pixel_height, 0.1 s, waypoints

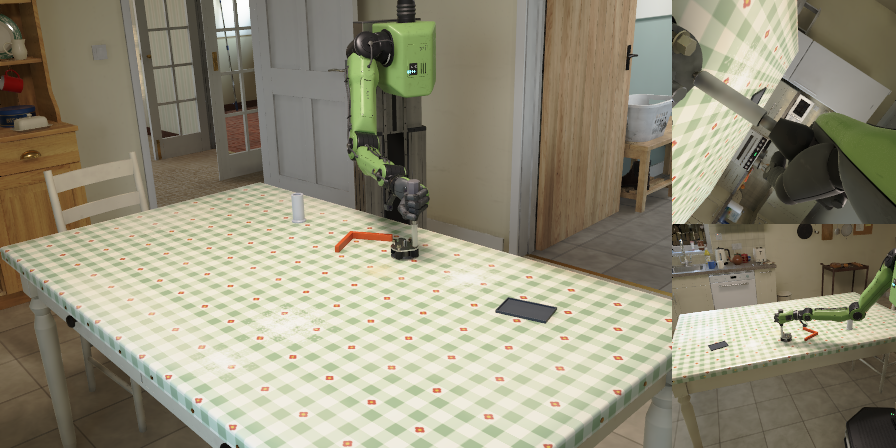R 155 535 1673, -39 9 -92, 92 6 -39, 0, tips 35 63 103, 20 36 69, 5 36 69, -9 32 64. Base. Camera 686, -2 32 95, 100 5 0

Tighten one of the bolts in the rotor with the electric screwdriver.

R405212148500498500500t499502499i500511489m501508489r499508488 B500500500
